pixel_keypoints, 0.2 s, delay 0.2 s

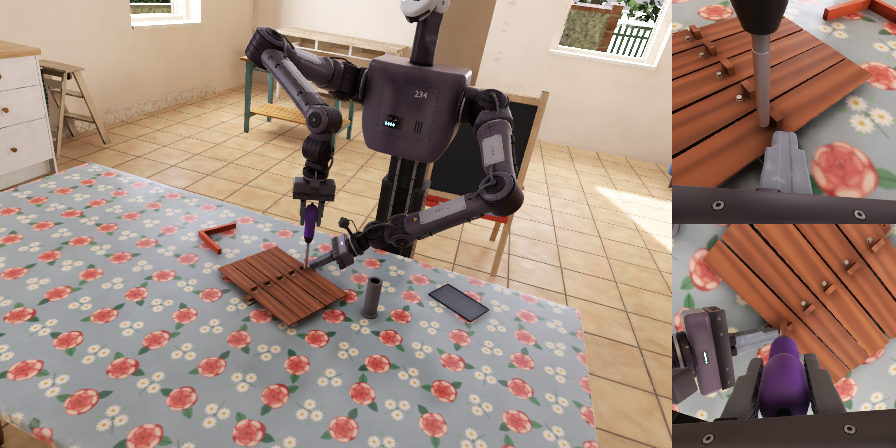R -71 -9 1286, -12 88 46, -99 -6 -15, 35. L -66 121 1378, -89 43 17, -6 -47 88, 0. Base. Camera 781, 12 -88 -46

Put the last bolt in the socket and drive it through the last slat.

R478437502477498500470497504 L513535500477557500477563500 B500500500
